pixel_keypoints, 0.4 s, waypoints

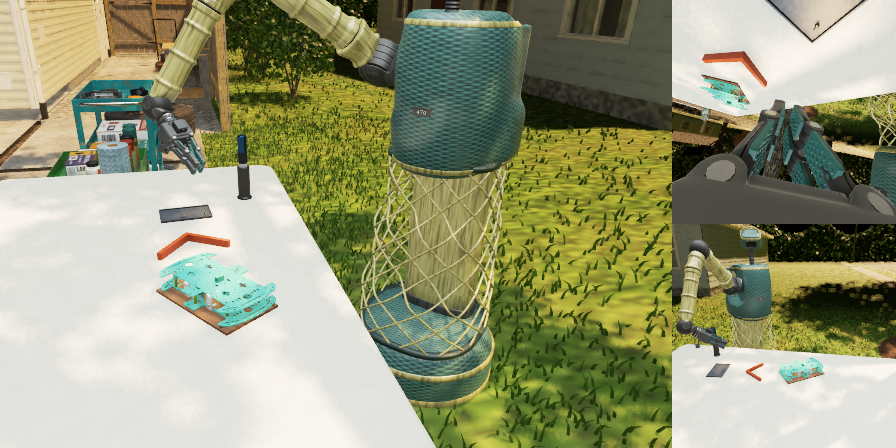R -400 -173 1458, 58 77 -26, 69 -30 66, 11. Base. Camera 599, 3 -92 -40

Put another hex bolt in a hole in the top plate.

R344362536355405526364402524
